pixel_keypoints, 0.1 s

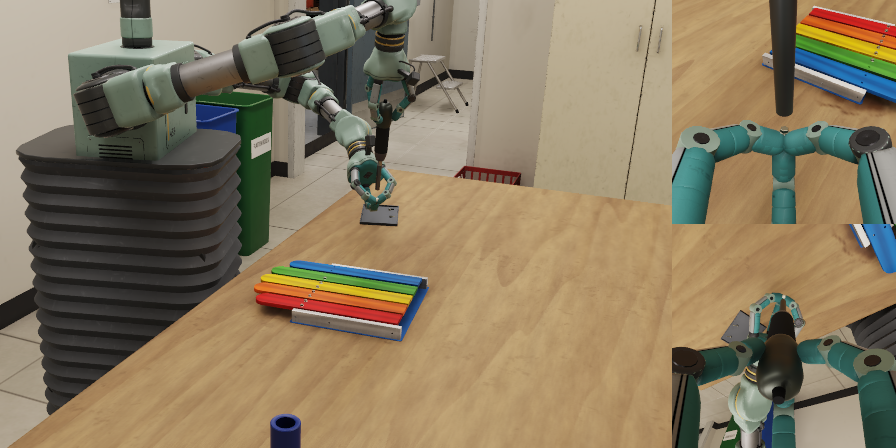R 99 -232 1643, -5 84 54, -100 -2 -6, 28, tips 0 -25 144, 18 10 143, -18 10 143. L 93 -46 1758, 21 75 -62, -79 -25 -56, 0, tips 0 8 133, 7 -4 133, -7 -4 133. Base. Camera 1421, 2 -94 -34

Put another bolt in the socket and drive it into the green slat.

R550255500554335500538335500t499516493i488493494m517487489 L527406498537459497544462497t500497498i493503496m505503497 B500500500
